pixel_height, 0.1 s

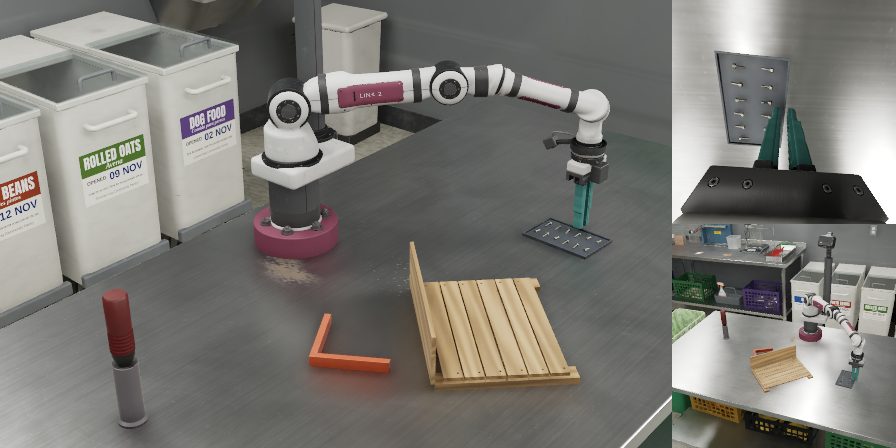R 468 928 1806, 0 100 0, 72 0 70, 9. Camera 952, -1 45 89, 100 3 0

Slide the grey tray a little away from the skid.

R580223016500500500501
